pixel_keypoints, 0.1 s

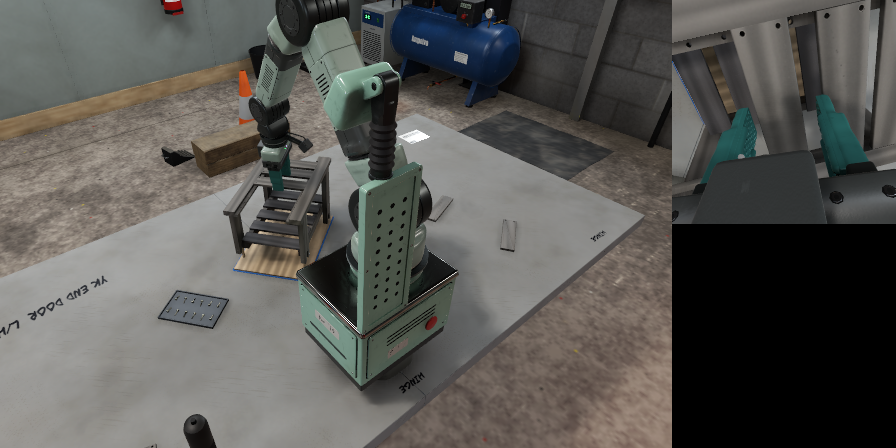R -146 -122 1247, 5 69 72, 22 -71 67, 54. Camera 1644, -2 -79 -61

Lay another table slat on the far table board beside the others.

R440376503442442504450416503
